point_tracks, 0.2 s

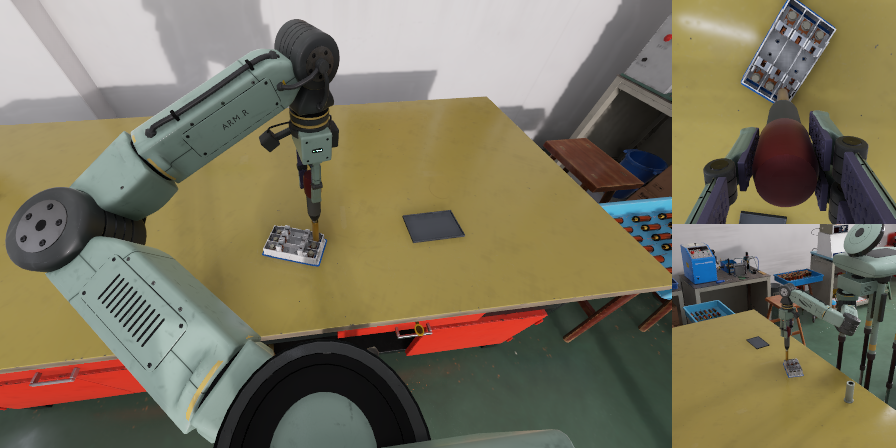R -48 -77 552, -3 62 78, -33 -75 58, 36. Base. Camera 585, 0 -64 -77
0: (309.5, 135.5, 0.458)
1: (315.7, 195.3, 0.536)
2: (308.3, 177.2, 0.569)
base: (0.000, 0.000, 0.000)

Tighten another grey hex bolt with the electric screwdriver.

0: (308.1, 137.6, 0.464)
1: (312.9, 190.7, 0.552)
2: (310.2, 184.4, 0.563)
